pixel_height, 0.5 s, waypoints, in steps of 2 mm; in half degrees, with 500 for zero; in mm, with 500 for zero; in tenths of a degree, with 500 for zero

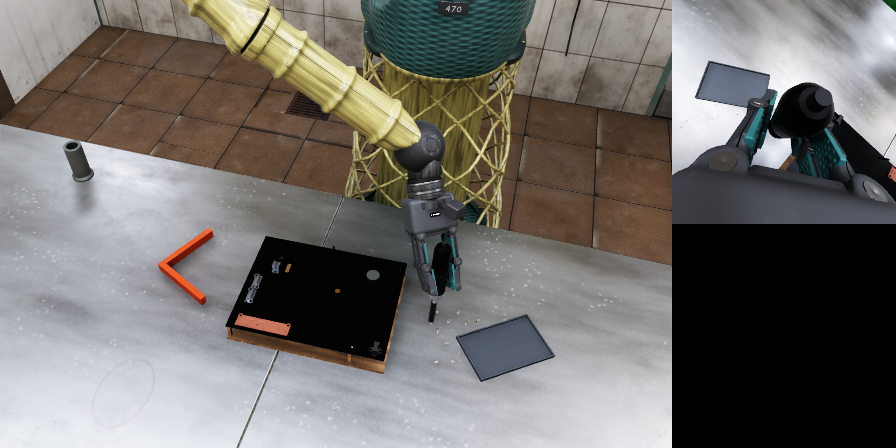R 175 865 684, 17 76 -62, -97 1 -26, 29. Base. Camera 1762, 0 73 69, 100 0 0

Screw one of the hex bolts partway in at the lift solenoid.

R440276454500500500471 B500500500
